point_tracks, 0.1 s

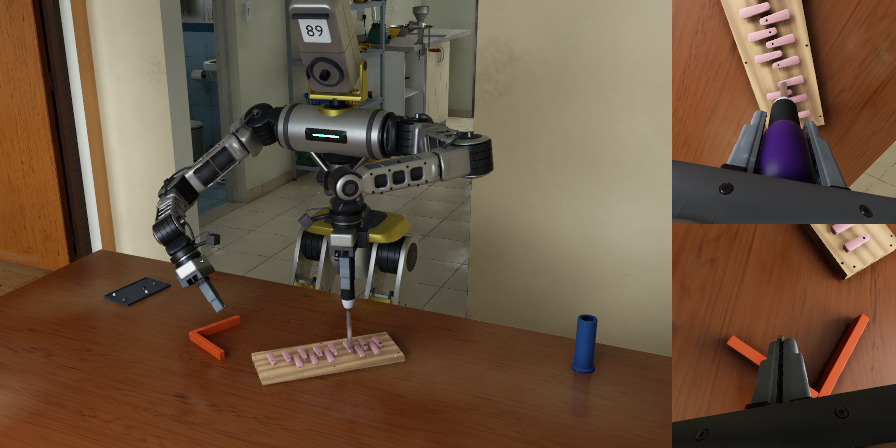R -270 188 1787, 55 83 -1, -11 6 -99, 2. L 25 116 1627, 3 94 33, 20 -33 92, 34. Base. Camera 829, -2 -94 -33
0: (189.1, 261.3, 1.789)
1: (219.1, 303.8, 1.798)
2: (216.6, 305.4, 1.777)
10: (345.5, 224.4, 1.588)
11: (349.2, 273.2, 1.652)
12: (344.4, 283.4, 1.602)
base: (0.000, 0.000, 0.000)

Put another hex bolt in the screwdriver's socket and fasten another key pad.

0: (201.3, 268.8, 1.765)
1: (235.0, 309.6, 1.769)
2: (231.2, 311.9, 1.746)
10: (346.1, 228.4, 1.590)
11: (349.3, 277.9, 1.650)
12: (345.4, 286.3, 1.609)
